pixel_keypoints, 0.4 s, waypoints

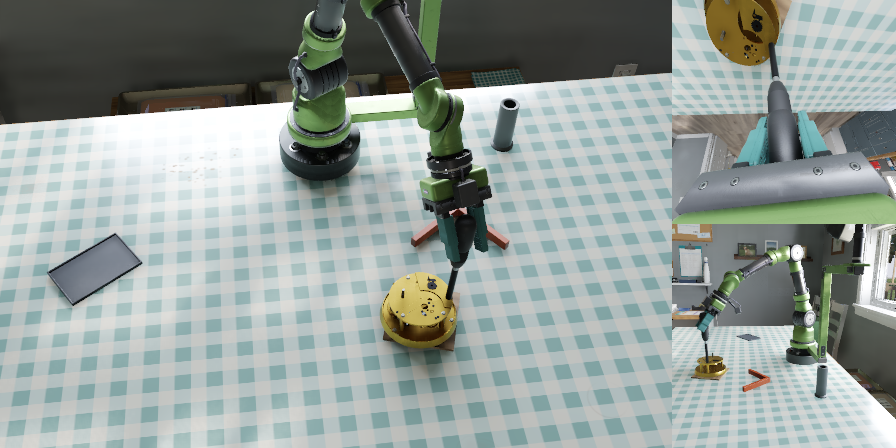R 204 37 1271, 22 93 28, 92 -30 25, 39. Camera 1974, 0 -65 -76

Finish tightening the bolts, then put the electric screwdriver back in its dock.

R613429503614545504642531502
